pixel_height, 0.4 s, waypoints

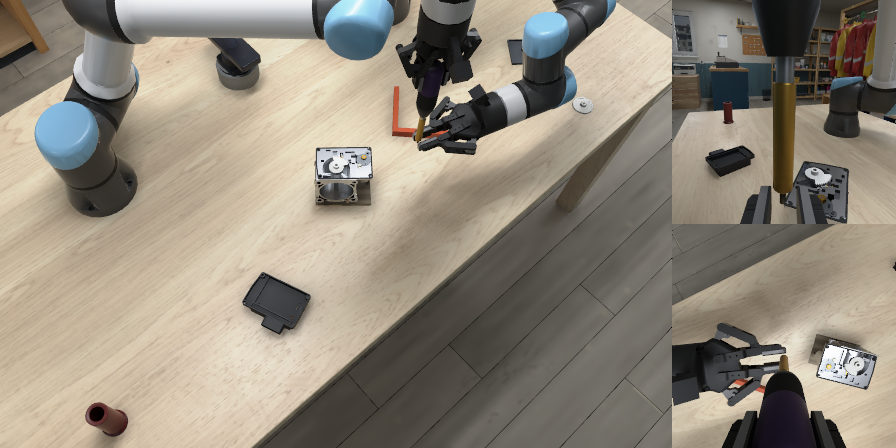R 157 778 673, 0 100 1, -96 0 -27, 35. L 177 969 683, -93 13 -35, -36 -3 93, 17. Camera 1163, 0 89 46, 100 0 0

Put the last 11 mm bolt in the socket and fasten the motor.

R429070393500500500488 L434134194501500499501
